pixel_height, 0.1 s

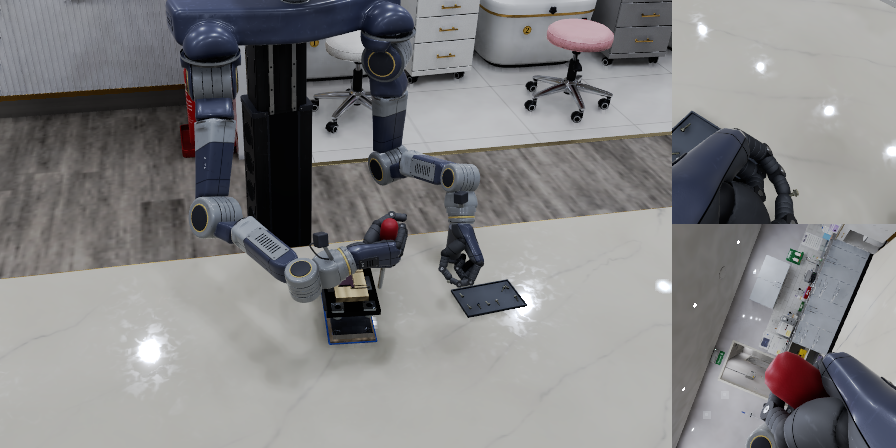R 147 868 1287, 43 -31 85, 90 5 -44, 0, tips 35 62 104, 20 35 71, 5 36 68, -10 32 63, -22 31 60. L 272 1074 1330, -56 73 -40, -81 -38 43, 0, tips 18 -40 106, 20 -52 108, 6 -45 62, -10 -43 56, -22 -42 51. Base. Camera 1149, 1 57 82, 100 -2 0

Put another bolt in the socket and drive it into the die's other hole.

R410224289517511503500t499502499i502510484m500509489r499511491l500510488 L430286082490508531500t500495497i500505497m500500500r500500500l500500501 B500500500
